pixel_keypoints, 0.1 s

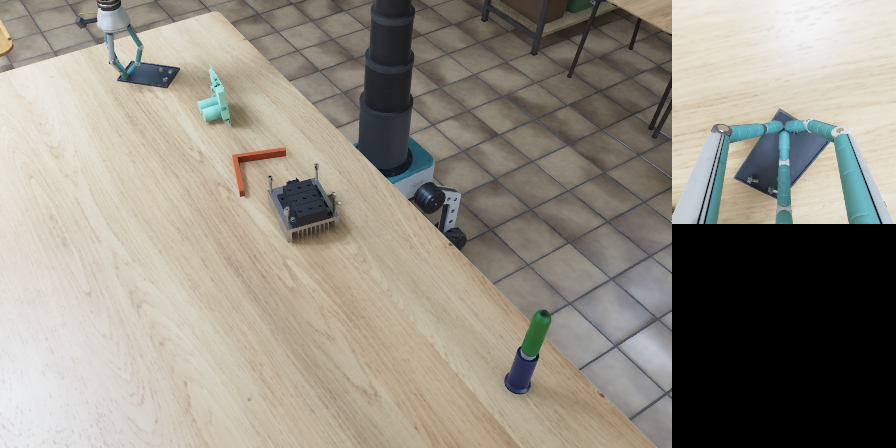R -583 -420 1957, -1 69 72, 17 -71 68, 5, tips 0 -9 198, 7 4 198, -8 5 198. Base. Camera 1141, 1 -69 -72

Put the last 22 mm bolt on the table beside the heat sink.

R283216501291276502293271499t500503499i497498499m502498499
